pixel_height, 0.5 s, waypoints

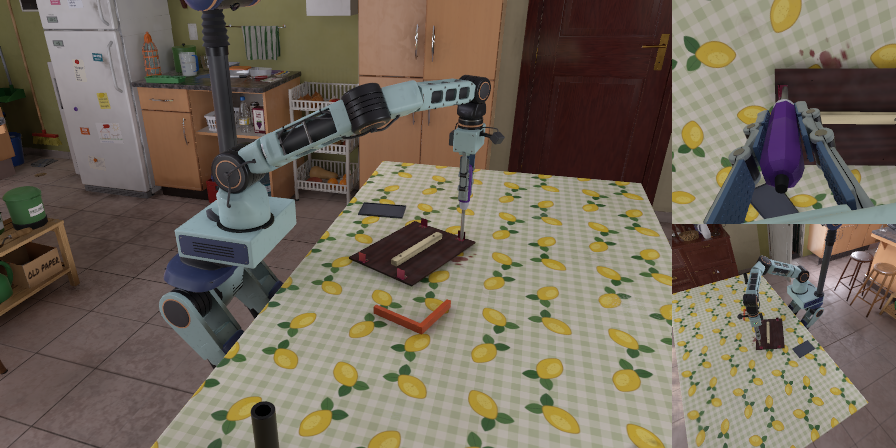R 347 556 1353, 1 100 1, -48 2 -88, 28. Base. Camera 726, -1 43 90, 100 3 0

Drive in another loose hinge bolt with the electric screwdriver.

R465190167500500500490 B500500500
